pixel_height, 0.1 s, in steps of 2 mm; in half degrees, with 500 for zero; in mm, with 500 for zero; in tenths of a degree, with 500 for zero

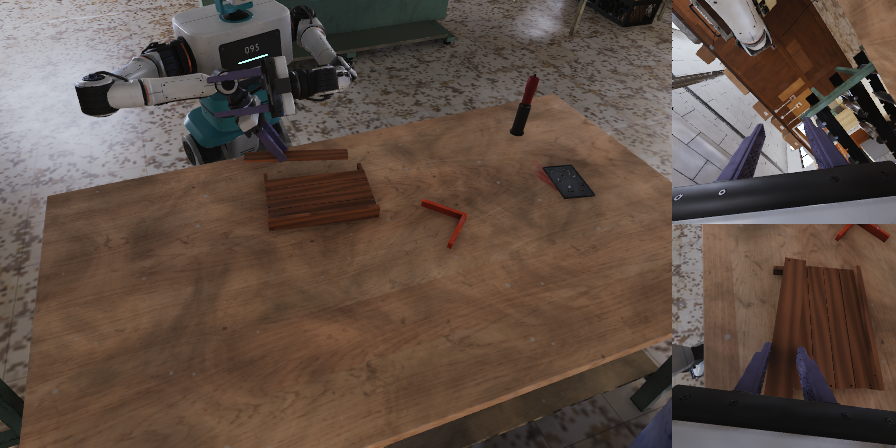R -155 830 1134, 51 86 -1, 5 -4 -100, 41. L -258 536 932, -90 -7 -43, 17 84 -51, 62. Base. Camera 1693, 0 70 71, 100 0 0

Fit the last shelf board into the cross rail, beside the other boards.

R286150432500495500490 L227096579500496500500 B500500479
